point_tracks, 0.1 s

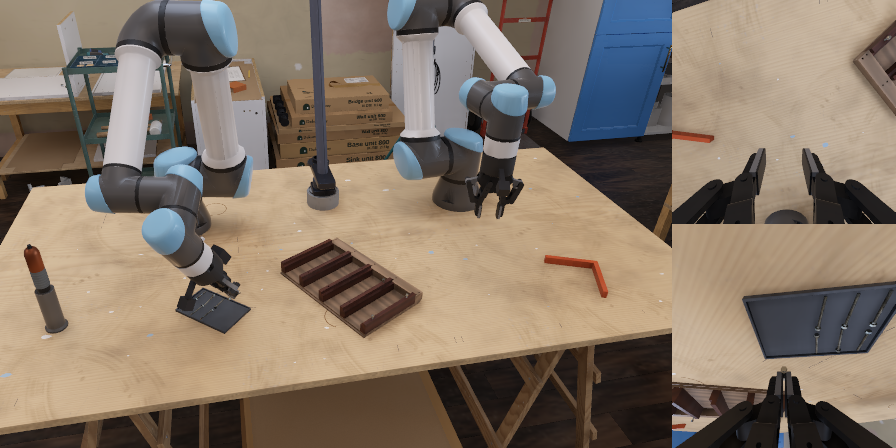R -242 150 1241, 29 50 81, -81 -32 49, 2. L 371 -37 1319, -1 85 53, -100 -4 4, 40. Camera 1615, 1 -85 -53
0: (202.9, 265.8, 1.143)
1: (232.1, 290.8, 1.235)
2: (225.3, 287.2, 1.246)
10: (496.7, 162.7, 1.256)
11: (475.7, 207.3, 1.321)
12: (500.8, 208.3, 1.318)

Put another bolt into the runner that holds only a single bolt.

0: (232.2, 244.9, 1.143)
1: (251.9, 280.3, 1.225)
2: (245.1, 277.2, 1.235)
10: (496.7, 162.7, 1.256)
11: (475.7, 207.2, 1.320)
12: (500.8, 208.3, 1.318)
